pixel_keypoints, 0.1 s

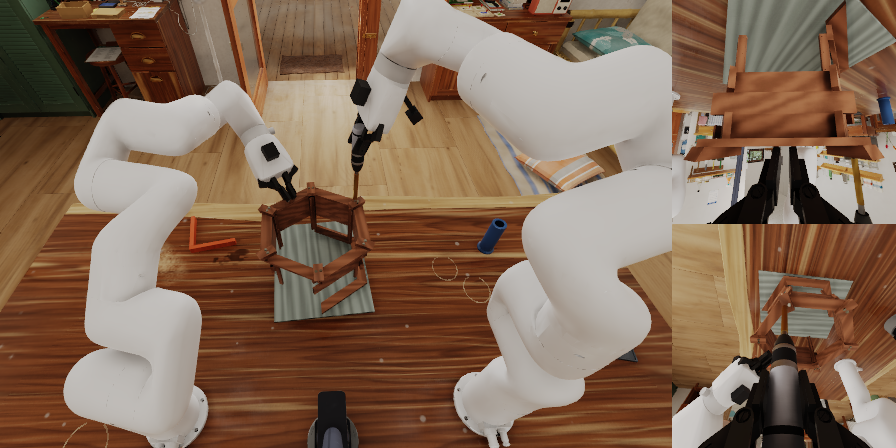R 52 -182 708, -35 65 68, 21 76 -62, 29. L -128 -85 855, 50 87 -1, 81 -46 37, 10. Camera 804, 0 -64 -77

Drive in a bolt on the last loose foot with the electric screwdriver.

R547297502522370490525378515 L428394505456449507443458504
